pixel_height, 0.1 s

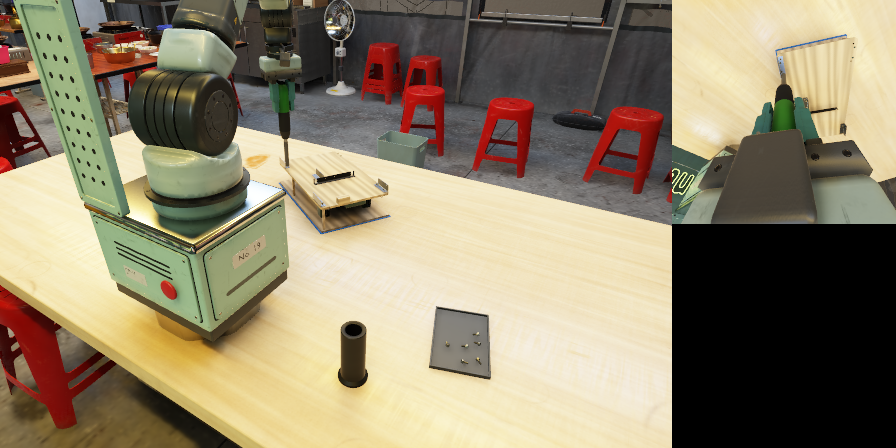R -140 338 1162, 0 100 0, 91 0 42, 30. Camera 579, 0 51 86, 100 1 0

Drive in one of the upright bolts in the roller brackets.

R282106237500500500470
